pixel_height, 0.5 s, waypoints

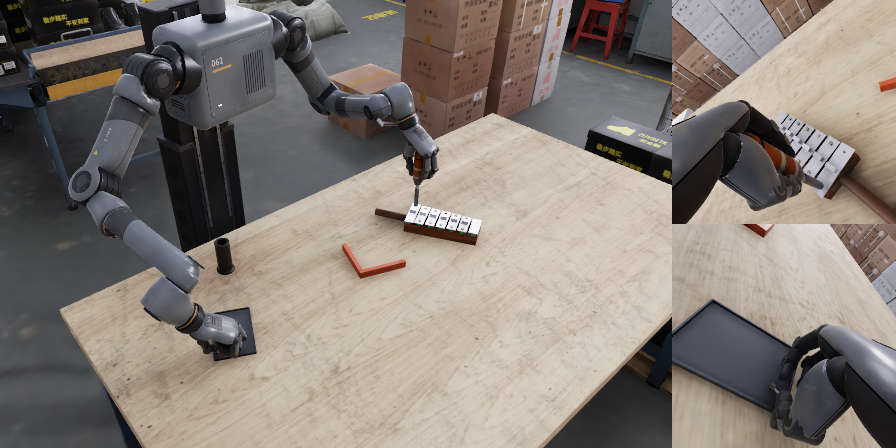R -259 976 852, -8 99 6, 99 7 16, 3, tips 17 32 107, 25 60 109, 6 44 75, -13 41 67. L 229 837 1379, -2 100 2, -75 -3 66, 21, tips 17 -26 123, 25 -63 125, 6 -65 125, -14 -43 56. Base. Camera 991, 0 59 81, 100 1 0

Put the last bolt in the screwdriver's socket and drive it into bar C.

R222353001514479509499t500501501i500500501m500500500r500500500 L417173155499501500485t505466487i500515495m500516493r500500500
